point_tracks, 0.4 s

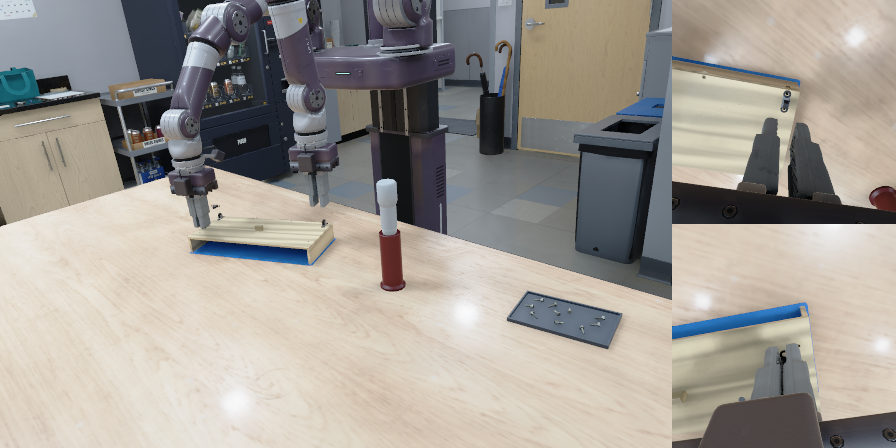R -310 -7 1170, 10 92 39, -92 -6 38, 6. L -37 -53 1117, 10 92 39, 92 6 -39, 14. Base. Camera 487, -10 -92 -39
0: (189.7, 170.2, 1.124)
1: (205.4, 220.3, 1.165)
2: (196.1, 219.7, 1.175)
10: (311.5, 145.7, 1.070)
11: (325.3, 199.1, 1.110)
12: (311.2, 198.5, 1.123)
base: (0.000, 0.000, 0.000)

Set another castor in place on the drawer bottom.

0: (189.0, 170.9, 1.125)
1: (204.3, 220.9, 1.167)
2: (195.8, 220.3, 1.176)
10: (311.5, 145.7, 1.070)
11: (325.2, 199.1, 1.110)
12: (311.2, 198.5, 1.124)
